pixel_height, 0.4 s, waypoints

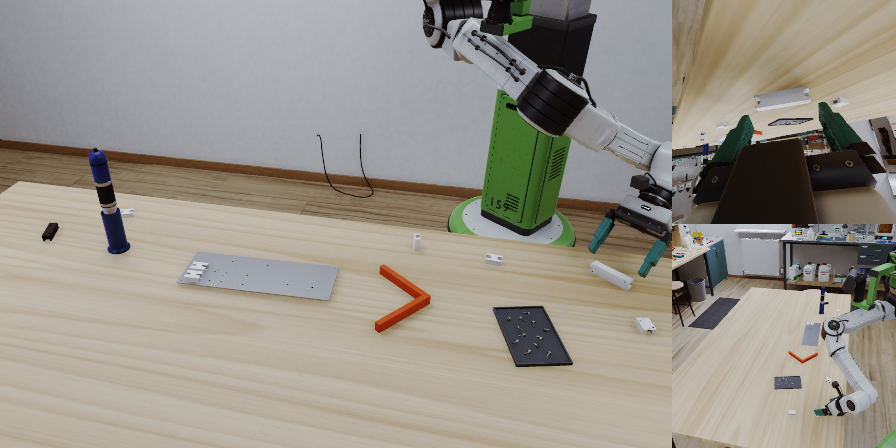R 560 673 949, -55 71 -45, 63 0 -77, 94. Base. Camera 721, 0 53 85, 100 0 0

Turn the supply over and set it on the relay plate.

R614268021500500500500 B500500500
